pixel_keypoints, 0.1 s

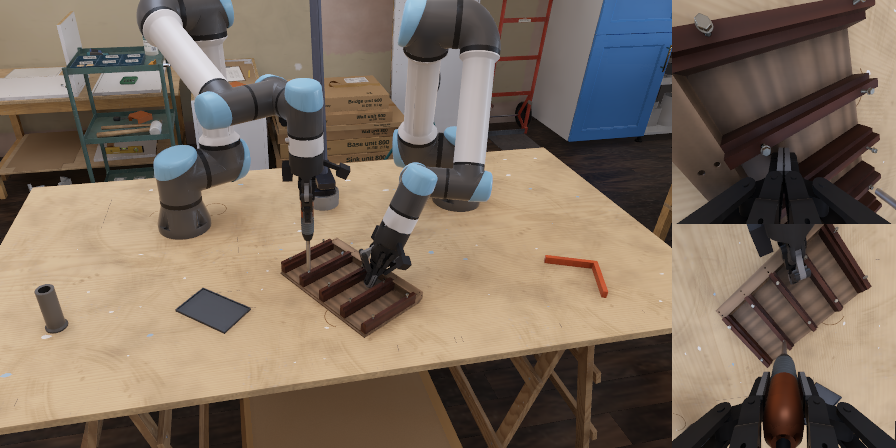R -65 -33 1255, 0 84 54, 3 54 -84, 30. L 87 132 1341, -38 85 36, -85 -17 -50, 0. Camera 1615, 1 -85 -53

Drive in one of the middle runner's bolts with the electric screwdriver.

R473388479474454477474468483 L554520503531581503537581503
